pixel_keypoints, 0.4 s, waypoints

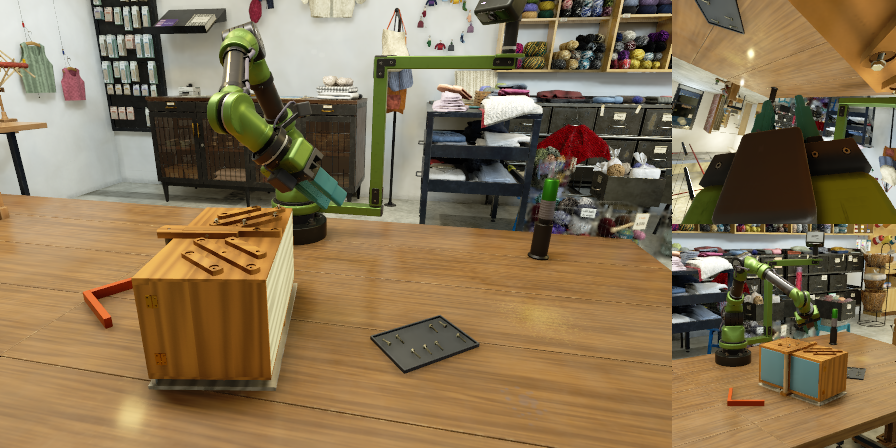R -9 -46 717, 68 55 49, -64 10 76, 31. Camera 400, 1 -95 -33

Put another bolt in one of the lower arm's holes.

R488416450532488489505497464
